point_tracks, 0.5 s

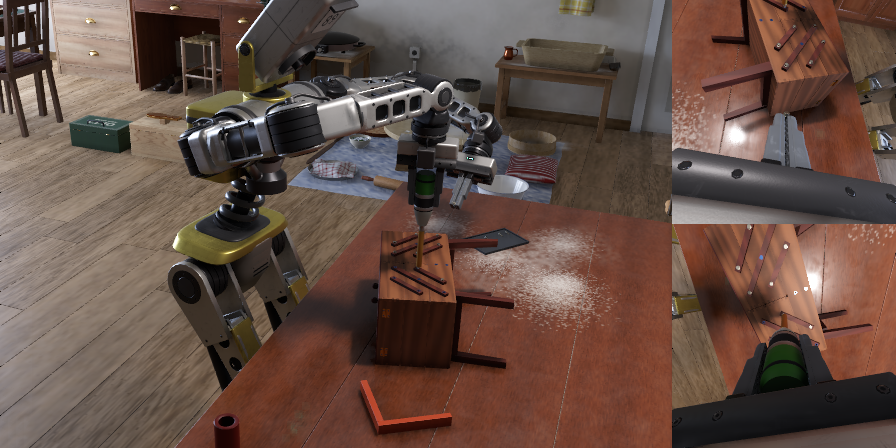R 170 -49 1519, -3 91 41, 98 11 -17, 37. L 276 -49 1804, -40 86 -33, -87 -23 45, 2. Base. Camera 885, 2 -91 -41
0: (427.8, 138.3, 1.469)
1: (408.6, 196.3, 1.523)
2: (437.9, 199.2, 1.514)
10: (473.0, 158.2, 1.844)
11: (450.9, 200.7, 1.809)
12: (459.7, 202.7, 1.799)
base: (0.000, 0.000, 0.000)

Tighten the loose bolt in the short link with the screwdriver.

0: (426.9, 138.5, 1.469)
1: (417.6, 196.8, 1.523)
2: (426.9, 199.2, 1.514)
10: (473.0, 158.1, 1.844)
11: (451.1, 200.7, 1.809)
12: (459.5, 202.6, 1.800)
